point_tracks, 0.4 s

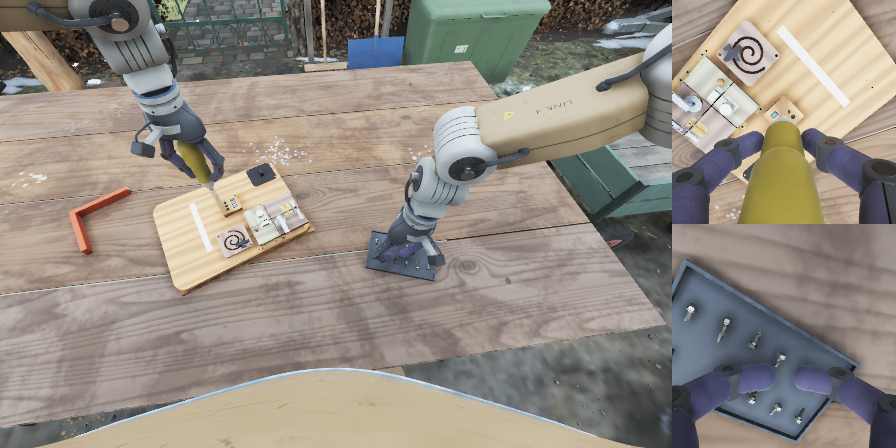R 127 73 610, -11 58 81, -94 20 -27, 11, tips 0 -14 129, 0 14 130. L -257 -97 543, -1 55 83, -98 -16 9, 26, tips 0 20 147, 0 -22 147. Base. Head 0 57. Camera 569, 0 -54 -84
0: (412.7, 225.1, 0.513)
1: (400.4, 255.1, 0.614)
2: (387.5, 258.5, 0.606)
3: (0.000, -0.014, 0.129)
4: (0.000, 0.014, 0.130)
10: (171.5, 118.7, 0.443)
11: (189.7, 170.6, 0.545)
12: (212.1, 174.1, 0.541)
13: (0.000, 0.020, 0.147)
14: (0.000, -0.022, 0.147)
base: (0.000, 0.000, 0.000)
head: (-0.001, 0.994)

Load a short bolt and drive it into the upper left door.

0: (412.7, 225.1, 0.512)
1: (400.4, 255.2, 0.614)
2: (387.6, 258.5, 0.606)
3: (0.000, -0.013, 0.130)
4: (0.000, 0.013, 0.130)
10: (172.1, 119.7, 0.444)
11: (193.8, 171.9, 0.546)
12: (208.7, 174.3, 0.543)
13: (0.000, 0.018, 0.146)
14: (0.000, -0.019, 0.146)
